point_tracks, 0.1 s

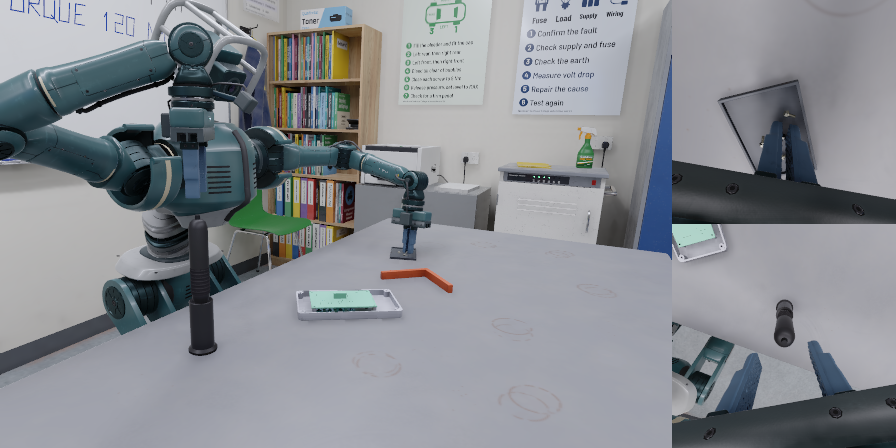R -221 -58 705, -3 97 22, 12 22 -97, 52. L 221 77 1366, -9 99 13, 80 14 -59, 6. Base. Camera 379, 2 -98 -22
0: (192.2, 108.2, 0.678)
1: (199.4, 183.3, 0.740)
2: (191.1, 189.9, 0.670)
10: (411.3, 209.2, 1.351)
11: (411.0, 248.8, 1.358)
12: (403.4, 247.3, 1.374)
base: (0.000, 0.000, 0.000)

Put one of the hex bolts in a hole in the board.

0: (192.3, 108.2, 0.678)
1: (199.4, 183.4, 0.740)
2: (191.1, 189.9, 0.670)
10: (411.4, 205.5, 1.348)
11: (410.7, 245.1, 1.357)
12: (403.8, 243.8, 1.370)
